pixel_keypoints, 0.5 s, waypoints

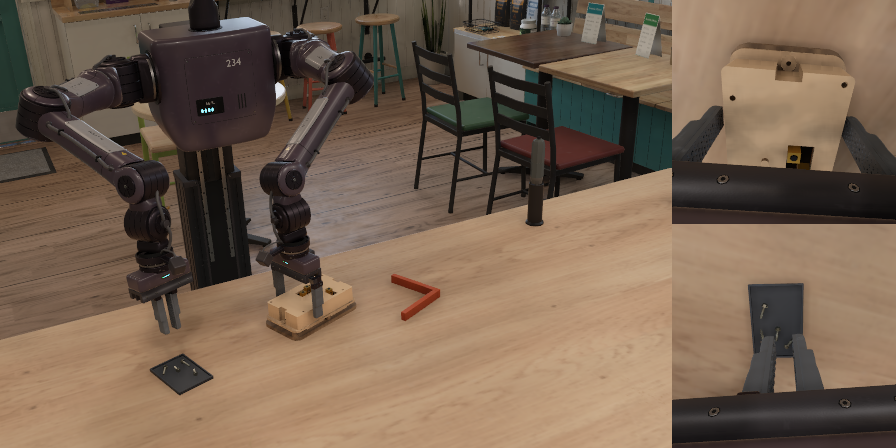R -317 192 1516, 12 93 33, -70 32 -63, 15. L -80 169 1717, 6 91 42, -70 -26 66, 109. Base. Camera 1662, -5 -91 -41

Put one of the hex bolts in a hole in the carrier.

R322562500342643500327654500 L458545502447607498479631506 B500500500
